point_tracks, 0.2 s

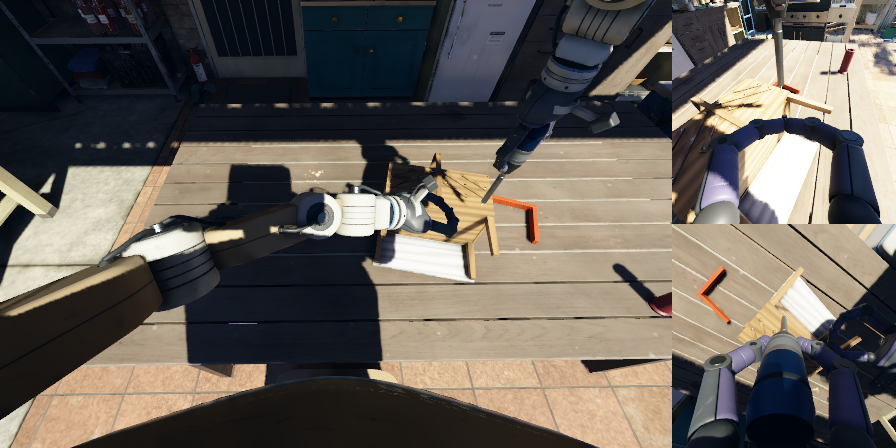R 321 -114 514, 2 59 81, -86 42 -28, 24, tips 0 -21 145, 0 19 145. L 235 -27 577, 87 -4 49, 34 77 -53, 0, tips 0 7 130, 0 -6 130. Base. Head 0 55. Camera 671, 0 -57 -82
0: (549.9, 99.0, 0.416)
1: (518.6, 156.7, 0.520)
2: (502.2, 165.2, 0.508)
3: (0.000, -0.021, 0.145)
4: (0.000, 0.019, 0.145)
10: (406.0, 211.2, 0.518)
11: (452.2, 213.5, 0.572)
12: (446.8, 206.2, 0.582)
13: (0.000, 0.007, 0.130)
14: (0.000, -0.006, 0.130)
base: (0.000, 0.000, 0.000)
head: (0.000, 0.959)

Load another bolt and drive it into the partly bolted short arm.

0: (549.8, 98.5, 0.416)
1: (515.9, 157.7, 0.518)
2: (505.1, 163.3, 0.510)
3: (0.000, 0.000, 0.136)
4: (0.000, -0.011, 0.130)
10: (405.9, 211.0, 0.519)
11: (452.1, 213.3, 0.572)
12: (446.7, 206.0, 0.583)
13: (0.000, 0.005, 0.128)
14: (0.000, -0.002, 0.128)
base: (0.010, -0.034, 0.119)
